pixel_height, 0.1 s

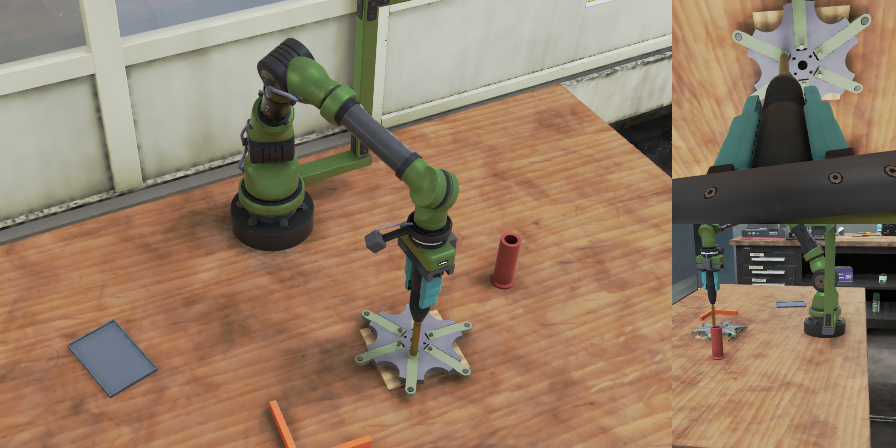R 167 1099 1036, 0 100 0, -45 0 90, 36. Camera 1290, 2 68 74, 100 -3 0

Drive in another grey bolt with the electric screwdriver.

R420285200500500500489
